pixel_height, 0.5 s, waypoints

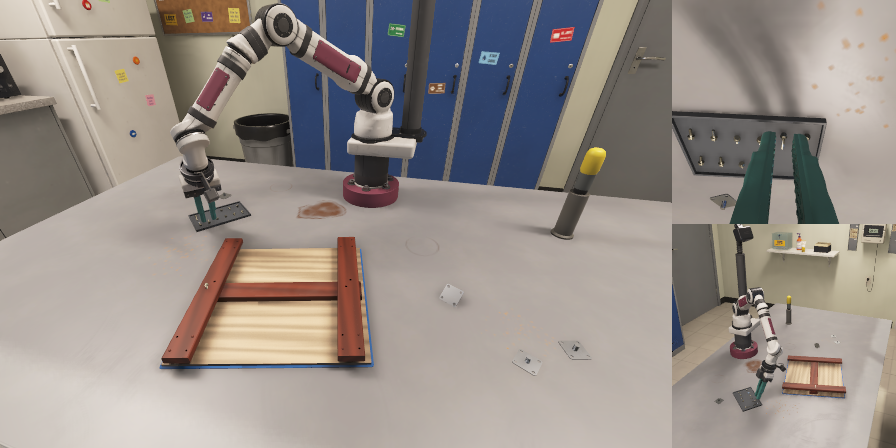R -341 399 703, -19 93 32, -86 0 -51, 14. Camera 434, -1 52 85, 100 2 0

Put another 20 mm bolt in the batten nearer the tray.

R207215031500500500496
